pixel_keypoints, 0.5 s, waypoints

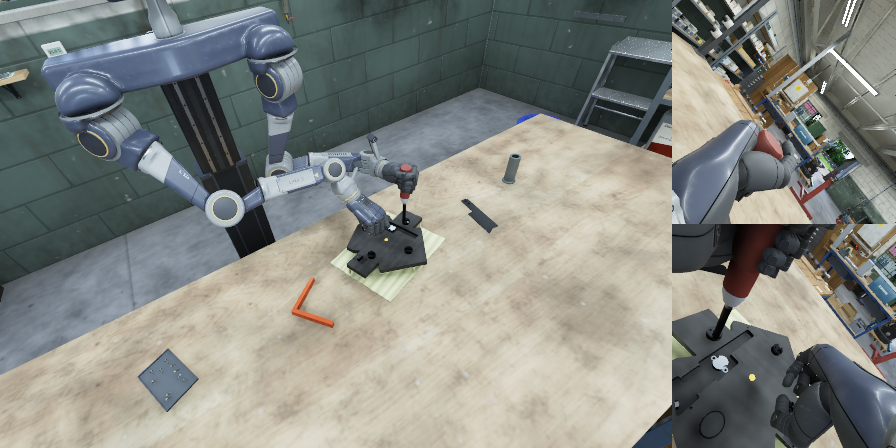R 116 22 1000, 12 72 68, 85 28 -44, 3, tips 18 34 106, 18 60 108, 6 44 74, -10 40 66, -21 39 59. L 201 -107 910, -8 62 -78, -97 12 20, 0, tips 37 -65 102, 20 -34 73, 5 -33 72, -9 -29 67, -20 -28 66. Base. Camera 829, -12 -72 -68

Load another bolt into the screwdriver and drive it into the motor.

R509485468511526474519533464t500499500i500501500m500499499r500500499l500500500 L566413504564445504574442502t497492494i502491481m500489482r498485486l498489481 B500500500
